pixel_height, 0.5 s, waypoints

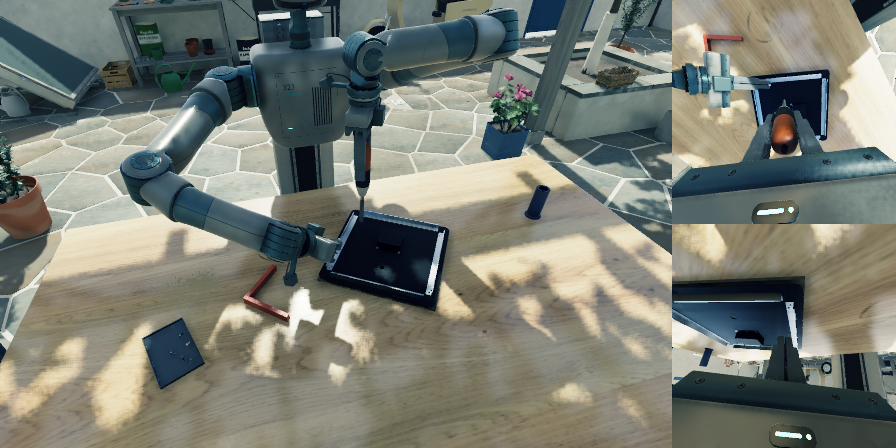R -17 665 703, 41 65 64, -84 -1 54, 2. L 50 459 740, 0 100 0, 28 0 96, 36. Base. Camera 743, -2 64 76, 100 3 0

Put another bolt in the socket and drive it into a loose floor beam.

R354236083514525488499 L361177265500511500464 B500500500
